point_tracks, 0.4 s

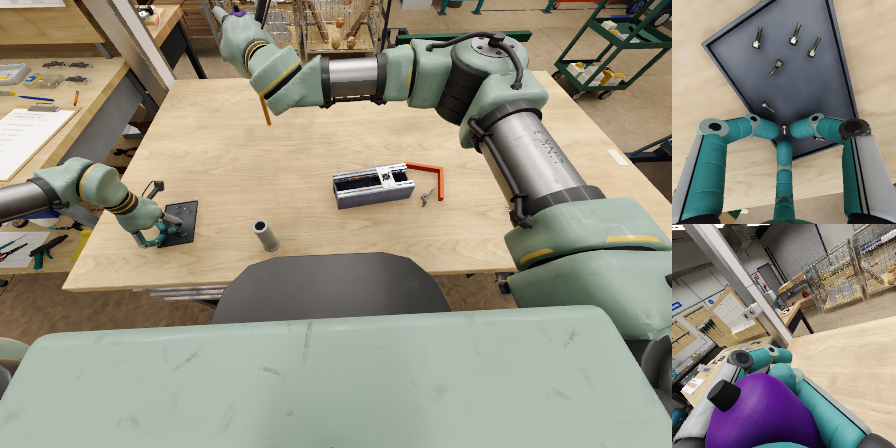R -209 -384 441, -54 -72 43, 39 24 89, 11, tips 0 2 137, -13 -8 57, 19 -13 85. L -497 28 659, 0 48 88, 97 -22 13, 16, tips 0 16 132, 13 -7 131, -14 -8 132. Base. Camera 592, 0 -49 -87
0: (252.0, 51.6, 0.389)
1: (222.0, 19.6, 0.427)
2: (234.6, 35.4, 0.454)
3: (0.000, 0.002, 0.137)
4: (-0.013, -0.008, 0.057)
5: (0.019, -0.013, 0.085)
10: (134.4, 210.9, 0.554)
11: (172.7, 231.1, 0.662)
12: (159.7, 233.9, 0.657)
13: (0.000, 0.016, 0.132)
14: (0.013, -0.007, 0.131)
15: (-0.014, -0.008, 0.132)
base: (0.000, 0.000, 0.000)

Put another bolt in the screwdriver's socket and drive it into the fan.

0: (251.4, 51.0, 0.389)
1: (223.9, 22.5, 0.432)
2: (232.2, 32.8, 0.450)
3: (0.000, 0.004, 0.136)
4: (0.014, 0.013, 0.020)
5: (-0.021, 0.000, 0.022)
10: (135.1, 211.6, 0.557)
11: (172.5, 231.9, 0.664)
12: (160.9, 234.4, 0.660)
13: (0.000, 0.014, 0.131)
14: (0.010, -0.006, 0.131)
15: (-0.011, -0.007, 0.130)
